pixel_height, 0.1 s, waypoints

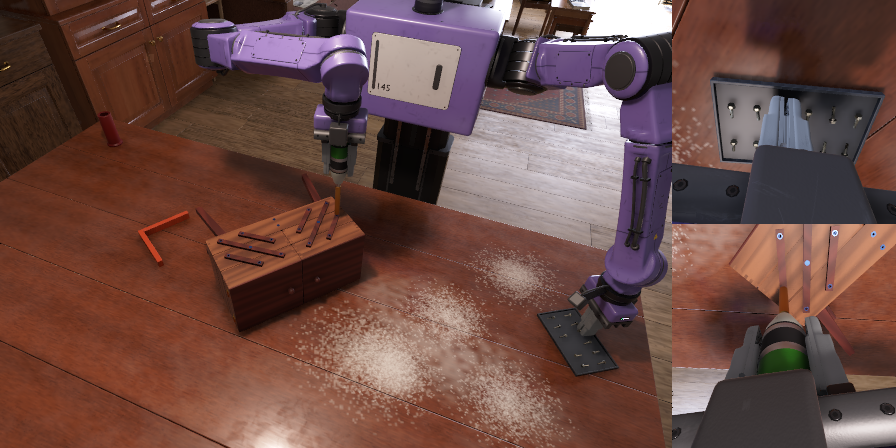R 20 497 691, 0 100 0, -99 0 12, 37. L 557 761 496, 3 100 0, 10 0 -99, 2. Base. Camera 785, 2 69 73, 100 -3 0

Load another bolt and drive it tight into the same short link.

R338167284500500500490 L592322046501500500498 B500500499
